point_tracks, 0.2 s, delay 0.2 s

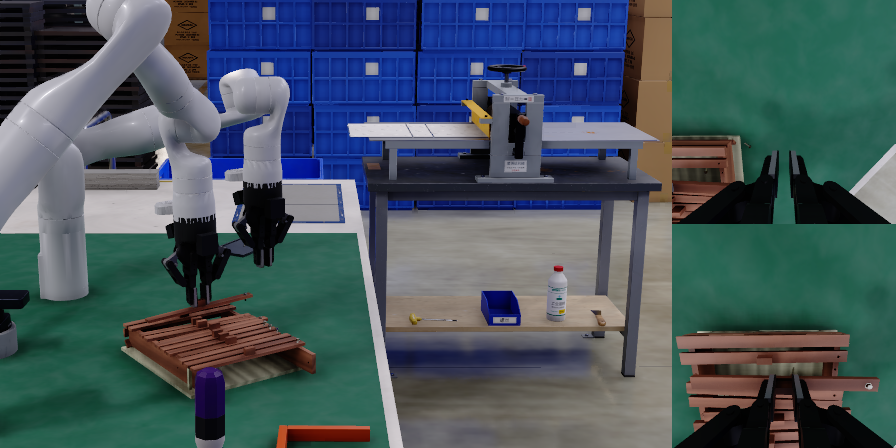R -248 123 1855, 2 96 26, 81 -17 56, 17. L -141 58 2000, 0 97 24, 81 -14 57, 11. Camera 669, 0 -97 -24
0: (194.2, 226.8, 1.824)
1: (188.6, 292.8, 1.845)
2: (206.7, 288.7, 1.866)
10: (261.8, 192.7, 1.971)
11: (269.5, 251.6, 2.009)
12: (255.9, 254.1, 1.991)

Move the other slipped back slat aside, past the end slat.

0: (188.9, 222.0, 1.842)
1: (182.8, 287.3, 1.862)
2: (197.9, 284.4, 1.880)
